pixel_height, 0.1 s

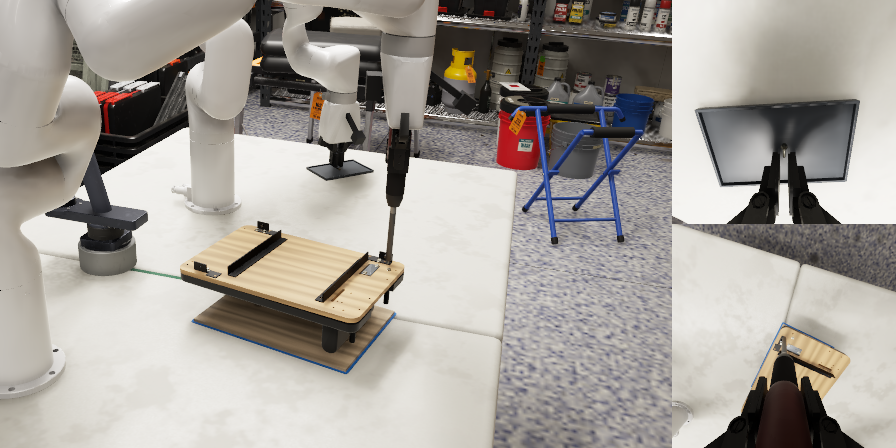R 111 326 1014, 0 100 0, 0 0 -100, 33. L 33 575 1730, -2 100 3, -86 0 -50, 8. Camera 610, 2 40 91, 100 -5 0

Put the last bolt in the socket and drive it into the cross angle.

R396156278500500500467 L335158028500500500501
